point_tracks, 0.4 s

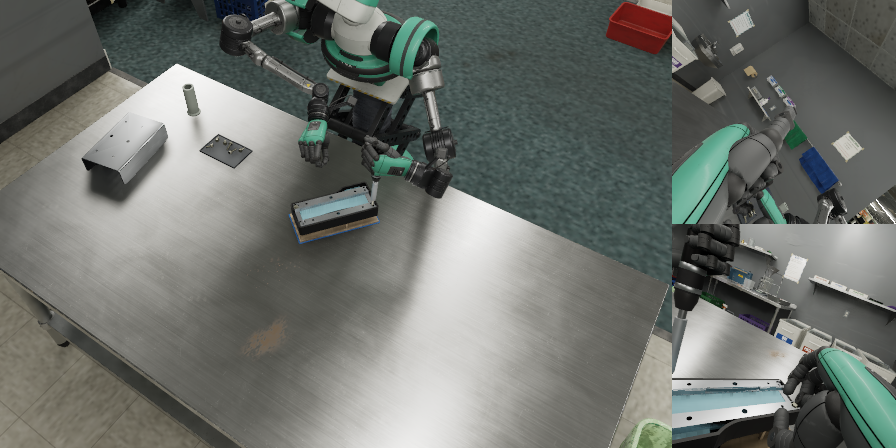R -38 -164 1702, 14 95 29, -31 32 -89, 7, tips 17 31 107, 18 63 108, 6 44 74, -10 40 66, -22 39 59. L 85 -230 1540, -52 -77 36, 82 -33 46, 0, tips 66 -95 79, 22 -42 73, 5 -40 72, -11 -37 70, -29 -42 72. Base. Camera 1349, -1 -63 -77
0: (315.7, 125.2, 1.667)
1: (323.5, 165.3, 1.714)
2: (320.3, 167.5, 1.690)
3: (0.017, 0.031, 0.107)
4: (0.018, 0.063, 0.108)
5: (0.006, 0.044, 0.074)
6: (-0.010, 0.040, 0.066)
7: (-0.022, 0.039, 0.059)
10: (392.6, 169.0, 1.496)
11: (370.3, 134.0, 1.545)
12: (364.2, 136.0, 1.535)
13: (0.066, -0.095, 0.079)
14: (0.022, -0.042, 0.073)
15: (0.005, -0.040, 0.072)
16: (-0.011, -0.037, 0.070)
17: (-0.029, -0.042, 0.072)
base: (0.000, 0.000, 0.000)

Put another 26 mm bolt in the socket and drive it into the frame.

0: (315.7, 125.1, 1.667)
1: (323.5, 165.3, 1.714)
2: (320.3, 167.5, 1.690)
3: (0.017, 0.032, 0.107)
4: (0.017, 0.063, 0.108)
7: (-0.021, 0.039, 0.059)
10: (392.7, 169.9, 1.497)
11: (370.3, 135.1, 1.546)
12: (364.2, 137.1, 1.536)
13: (0.064, -0.096, 0.079)
14: (0.022, -0.042, 0.071)
15: (0.005, -0.042, 0.068)
16: (-0.011, -0.038, 0.065)
17: (-0.029, -0.042, 0.071)
